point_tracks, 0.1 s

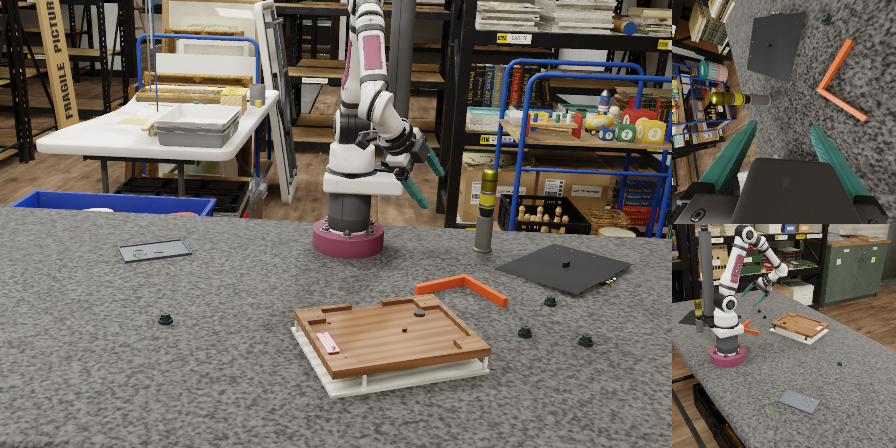R 191 -75 1438, 49 56 66, -43 82 -38, 70. Camera 608, 4 -94 -33
0: (404.3, 148.3, 1.358)
1: (438.2, 168.3, 1.455)
2: (421.2, 204.1, 1.421)

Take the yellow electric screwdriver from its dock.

0: (413.7, 143.3, 1.371)
1: (441.4, 163.9, 1.475)
2: (430.7, 199.2, 1.432)
